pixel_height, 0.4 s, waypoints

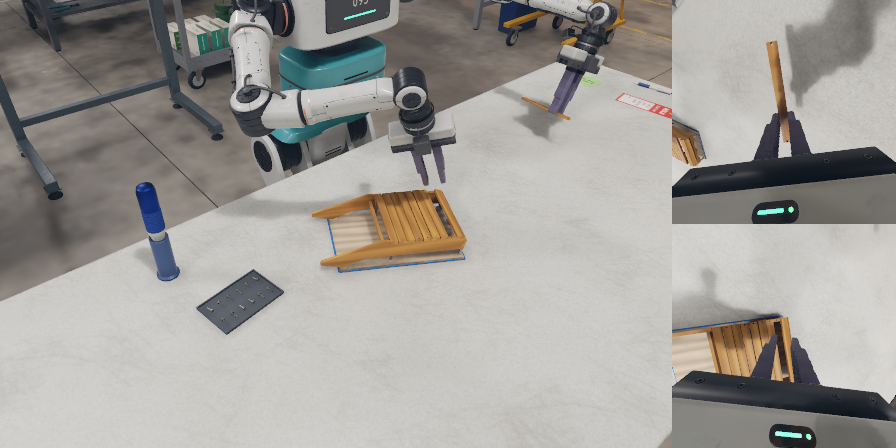R 213 677 991, 30 92 23, 95 -27 -15, 26. L 614 714 1375, -29 93 -23, 83 36 41, 16. Base. Camera 809, 0 63 77, 100 0 0

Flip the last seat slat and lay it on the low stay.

R431158157534522479503 L531106132465533515495
